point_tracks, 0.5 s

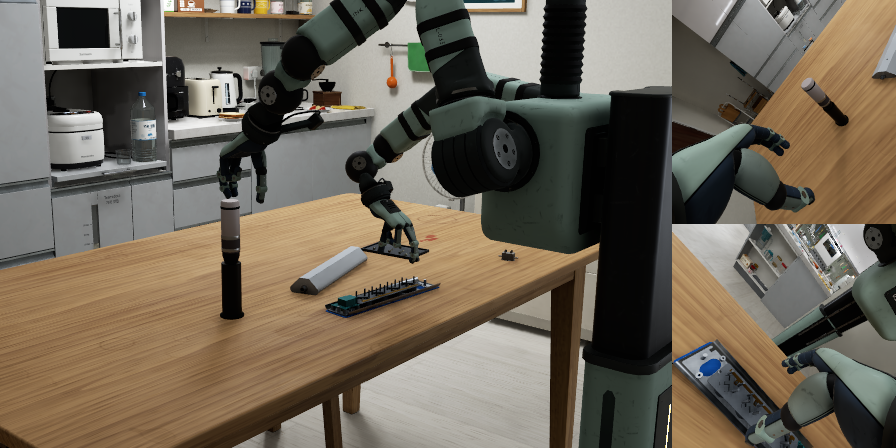R 131 62 1832, -1 98 22, 71 16 -69, 81, tips 13 -7 104, 20 86 105, 5 86 105, -8 34 55. L -153 -51 1445, 0 97 23, 77 15 -63, 55, tips 13 -6 104, 20 -73 105, 6 -73 105, -9 -34 55. Base. Camera 1326, 1 -97 -23
0: (397.8, 197.0, 1.806)
1: (378.8, 248.0, 1.867)
2: (414.4, 256.8, 1.798)
3: (0.013, -0.007, 0.104)
4: (0.020, 0.086, 0.105)
5: (0.005, 0.086, 0.105)
6: (-0.008, 0.034, 0.055)
10: (242.9, 121.3, 1.418)
11: (260.2, 195.6, 1.421)
12: (228.9, 189.9, 1.469)
13: (0.013, -0.006, 0.104)
14: (0.020, -0.073, 0.105)
15: (0.006, -0.073, 0.105)
16: (-0.009, -0.034, 0.055)
base: (0.000, 0.000, 0.000)

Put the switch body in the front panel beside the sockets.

0: (397.6, 197.1, 1.806)
1: (378.7, 248.1, 1.867)
2: (414.2, 256.8, 1.798)
10: (242.5, 121.5, 1.417)
11: (259.9, 195.8, 1.421)
12: (228.7, 190.1, 1.468)
13: (0.013, -0.005, 0.104)
14: (0.020, -0.074, 0.105)
base: (0.006, -0.058, 0.000)
